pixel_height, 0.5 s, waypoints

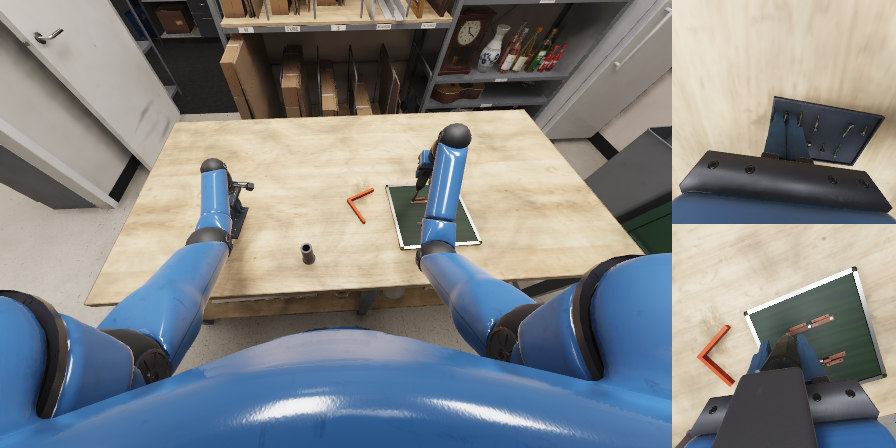R 319 595 570, 4 94 34, 99 0 -11, 37. L -402 758 530, -1 100 0, -9 -1 -100, 5. Base. Camera 773, 0 86 52, 100 0 0

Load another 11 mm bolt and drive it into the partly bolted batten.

R424173176501500500490 L238208014500500500495 B500500500
